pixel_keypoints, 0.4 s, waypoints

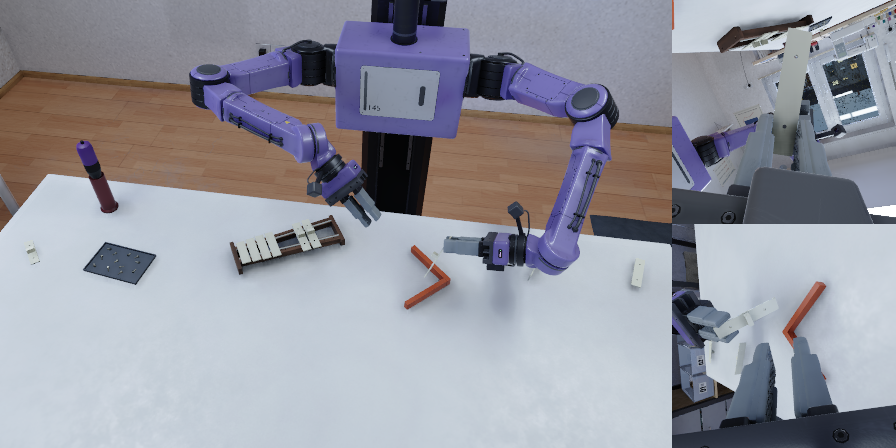R 75 -15 1194, 64 75 16, -71 50 49, 18. L 247 45 1182, -93 -6 36, -37 18 -91, 20. Base. Camera 1040, -1 -70 -72

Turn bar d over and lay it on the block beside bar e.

R498425501540482501527495501 L617534526564508505566499498 B500500500
